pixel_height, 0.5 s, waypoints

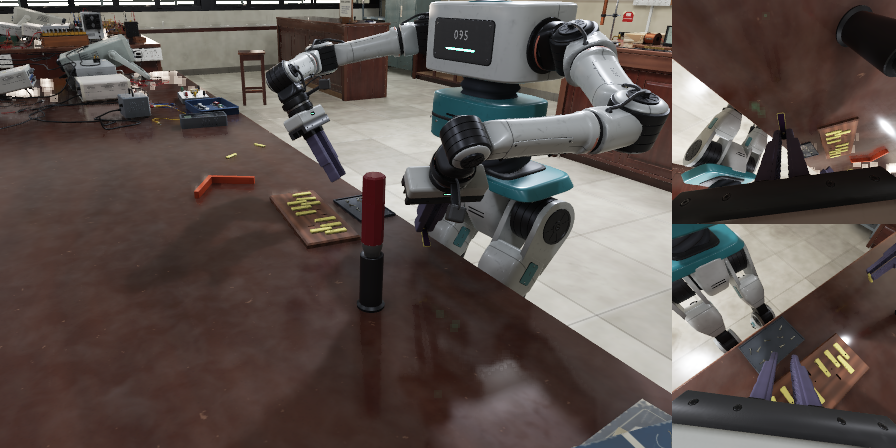R 1 396 1194, 49 84 -21, -39 0 -92, 24. L 166 395 893, -7 77 63, -99 0 -12, 10. Base. Camera 489, 0 40 91, 100 0 0

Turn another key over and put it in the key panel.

R345168106468538450504 L392192114543481509490 B500500500
